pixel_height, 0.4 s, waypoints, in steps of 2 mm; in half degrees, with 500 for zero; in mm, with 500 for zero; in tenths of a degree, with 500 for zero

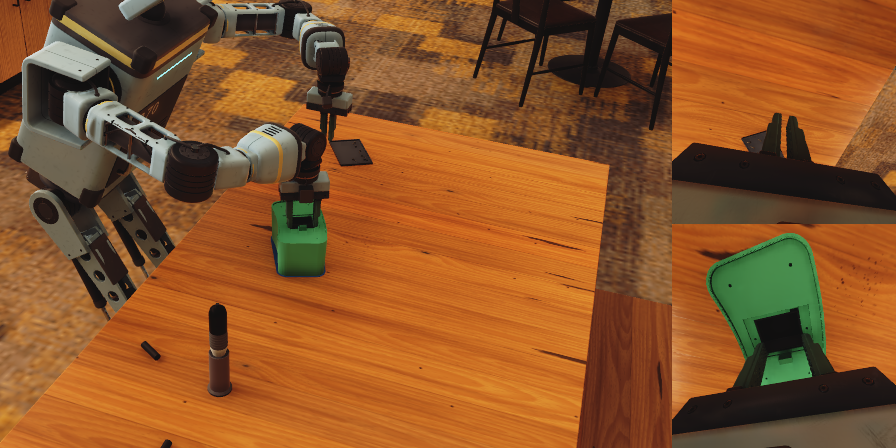R -17 1059 1616, 0 100 0, 99 0 17, 49. L 36 1010 1969, 0 100 0, -95 0 31, 9. Base. Camera 1923, 3 55 84, 100 -6 0

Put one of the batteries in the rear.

R302221430500500500514 L327134456500500500501 B500500500
